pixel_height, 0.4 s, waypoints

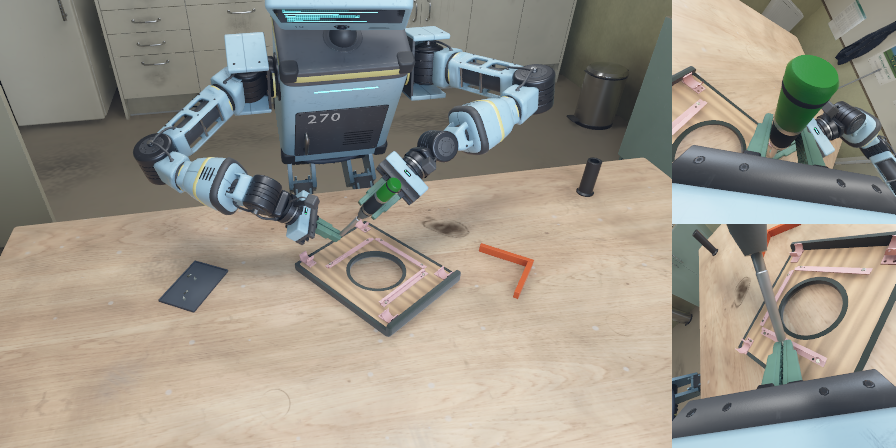R -12 783 995, 75 65 14, -7 30 -95, 2. L 66 670 947, -74 42 -53, -67 -58 47, 31. Base. Camera 876, -1 60 80, 100 1 0

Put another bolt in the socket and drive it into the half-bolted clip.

R334234092500500500511 L369206206500500500469 B500500500
